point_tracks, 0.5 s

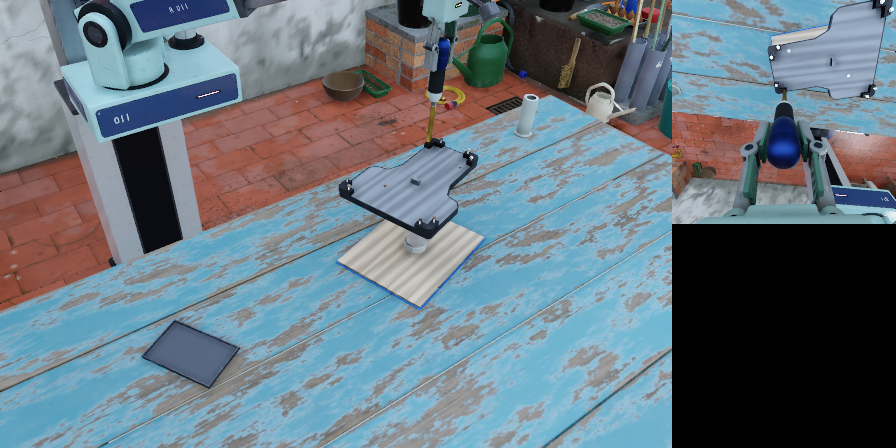R 195 -315 1127, -2 75 66, -72 45 -53, 34. Base. Camera 878, 0 -76 -65
0: (446.5, -6.0, 1.048)
1: (446.3, 53.2, 1.142)
2: (428.5, 61.7, 1.113)
base: (0.000, 0.000, 0.000)

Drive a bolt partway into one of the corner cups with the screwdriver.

0: (446.5, -4.5, 1.049)
1: (440.6, 57.0, 1.134)
2: (434.0, 60.2, 1.124)
